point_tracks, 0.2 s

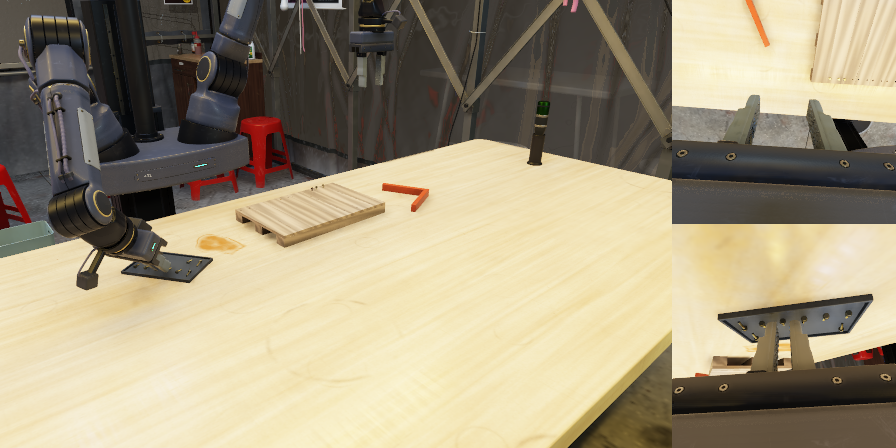R -337 77 958, 23 43 87, -94 -13 31, 11. L 90 -368 1292, 0 92 40, -77 25 -58, 48. Base. Camera 477, 0 -92 -40
0: (120.6, 237.9, 0.853)
1: (165.4, 264.6, 0.953)
2: (151.9, 262.1, 0.962)
10: (371.2, 30.5, 1.244)
11: (360.2, 81.5, 1.272)
12: (379.4, 79.2, 1.311)
base: (0.000, 0.000, 0.000)

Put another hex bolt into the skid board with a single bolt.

0: (126.2, 240.4, 0.864)
1: (169.5, 266.5, 0.964)
2: (156.0, 264.1, 0.973)
10: (371.3, 30.6, 1.244)
11: (360.3, 81.5, 1.272)
12: (379.5, 79.2, 1.311)
